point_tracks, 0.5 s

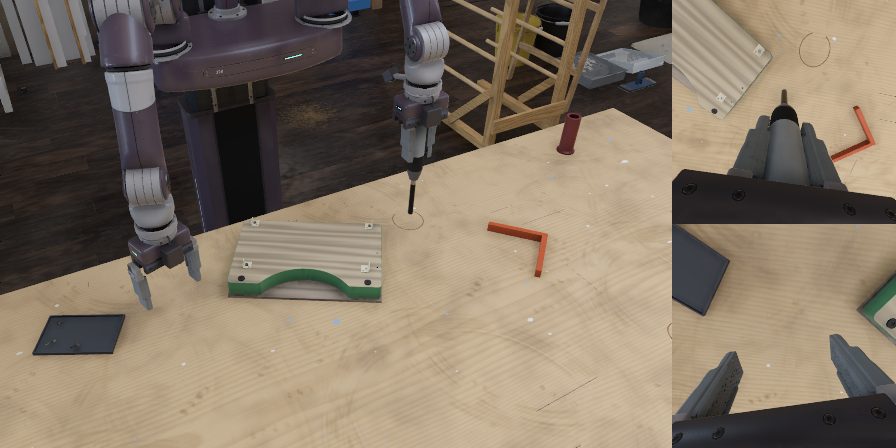R -302 114 1128, 1 80 60, 70 -43 56, 94. L 160 -143 1222, 0 78 62, 89 -29 36, 32. Base. Camera 899, -1 -78 -62
0: (157.6, 233.9, 1.056)
1: (142.3, 301.3, 1.096)
2: (195.5, 270.8, 1.160)
10: (420.7, 95.3, 1.147)
11: (426.6, 147.5, 1.231)
12: (404.6, 153.9, 1.212)
base: (0.000, 0.000, 0.000)

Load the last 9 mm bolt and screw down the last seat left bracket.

0: (87.0, 235.9, 1.046)
1: (70.9, 290.3, 1.114)
2: (135.6, 284.7, 1.125)
10: (420.6, 94.8, 1.147)
11: (424.5, 147.6, 1.228)
12: (406.6, 152.9, 1.213)
